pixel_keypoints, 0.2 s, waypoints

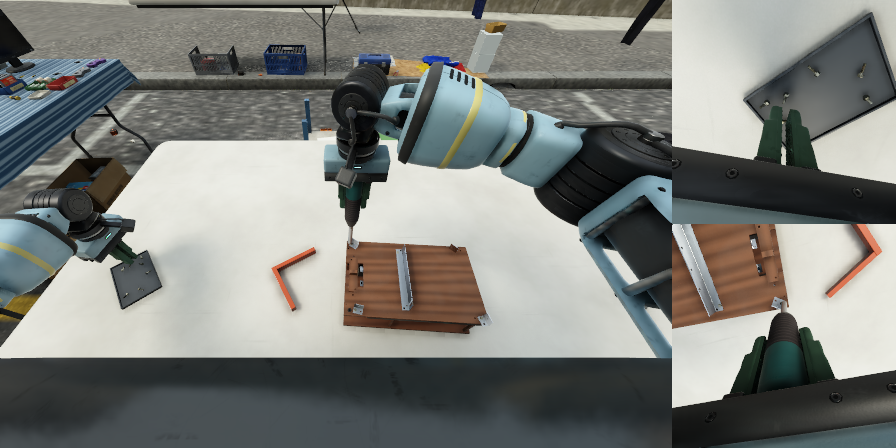R 36 -47 503, 0 63 78, -100 -2 2, 32. L -563 92 654, 0 62 78, -13 78 -62, 6. Base. Camera 610, 0 -62 -78

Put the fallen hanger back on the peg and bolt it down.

R520385479520460484510460483 L259510500290557496298541503 B500500500
